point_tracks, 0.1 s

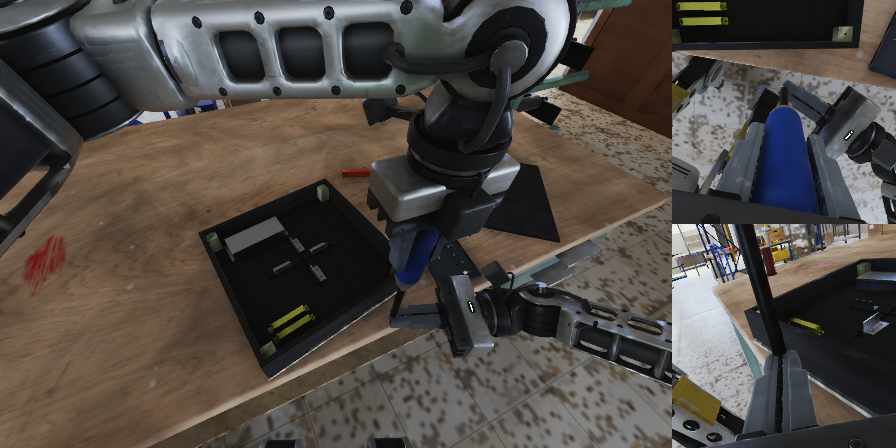R 95 147 440, -99 9 8, -1 -74 67, 2. L 87 32 313, 0 67 74, 94 -26 24, 31. Base. Head -1 48. Camera 1264, 0 -67 -75
0: (475.7, 312.4, 0.430)
1: (397.1, 324.0, 0.432)
2: (395.0, 310.5, 0.447)
10: (445.7, 162.0, 0.223)
11: (433.7, 245.4, 0.319)
12: (393.3, 258.5, 0.306)
base: (0.000, 0.000, 0.000)
head: (-0.014, 0.842)

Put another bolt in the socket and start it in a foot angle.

0: (476.1, 311.9, 0.429)
1: (397.5, 322.7, 0.431)
2: (395.4, 310.2, 0.444)
10: (444.9, 162.9, 0.223)
11: (421.0, 249.3, 0.315)
12: (404.9, 254.6, 0.310)
